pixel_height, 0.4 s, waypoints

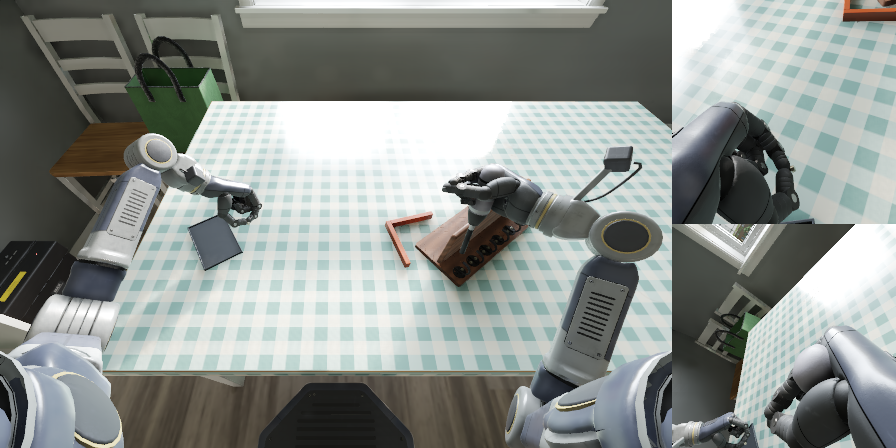R 195 340 350, -99 7 14, 15 25 96, 0, tips 12 26 123, 21 28 114, 6 38 74, -10 38 73, -22 37 72. L -208 529 396, 19 91 -38, -69 -15 -71, 0, tips 18 -38 106, 19 -51 108, 7 -44 67, -10 -42 59, -22 -41 54. Base. Head 0 53. Camera 598, 0 80 60, 100 0 0

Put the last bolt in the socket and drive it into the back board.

R424146270467551504500t518522493i503490492m500501495r500502493l501503487 L278228091472457493500t500497499i500502498m500500500r500500500l501500500 B500501500
